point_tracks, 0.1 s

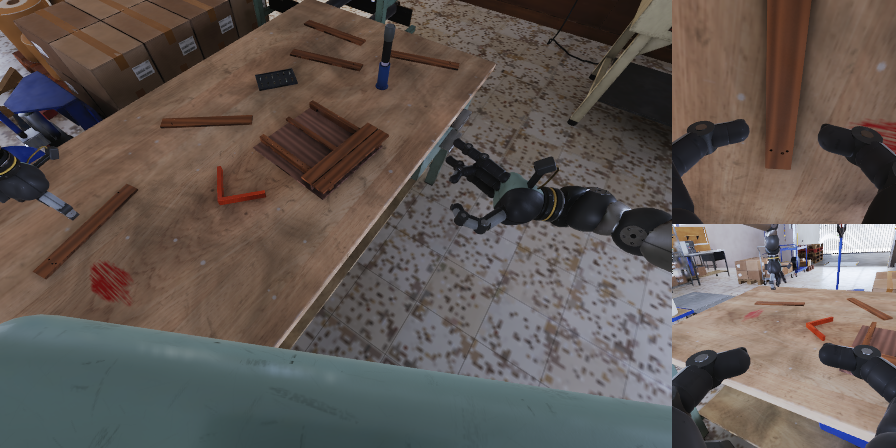R 206 -56 534, -99 -13 8, 15 -85 51, 48, tips 0 -33 129, 23 103 129, 0 32 130, -23 103 129. L -666 -34 725, -1 51 86, 90 39 -22, 48, tips 0 33 128, 23 -103 129, 0 -32 130, -23 -103 129. Base. Camera 699, 0 -52 -86
0: (519.4, 200.2, 0.525)
1: (450.8, 207.2, 0.517)
2: (449.2, 177.1, 0.552)
3: (0.000, -0.033, 0.129)
4: (0.023, 0.103, 0.129)
5: (0.000, 0.032, 0.130)
6: (-0.023, 0.103, 0.129)
10: (16.3, 177.3, 0.622)
11: (70.7, 214.5, 0.717)
12: (51.2, 204.0, 0.732)
13: (0.000, 0.033, 0.128)
14: (0.023, -0.103, 0.129)
15: (0.000, -0.032, 0.130)
16: (-0.023, -0.103, 0.129)
base: (0.000, 0.000, 0.000)

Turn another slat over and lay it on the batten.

0: (519.4, 200.2, 0.525)
1: (450.8, 207.3, 0.517)
2: (449.2, 177.0, 0.552)
3: (0.000, -0.034, 0.129)
6: (-0.023, 0.102, 0.130)
10: (18.8, 179.8, 0.628)
11: (72.5, 216.4, 0.723)
12: (53.1, 206.0, 0.738)
13: (0.000, 0.034, 0.129)
14: (0.023, -0.102, 0.130)
15: (0.000, -0.033, 0.130)
16: (-0.023, -0.102, 0.129)
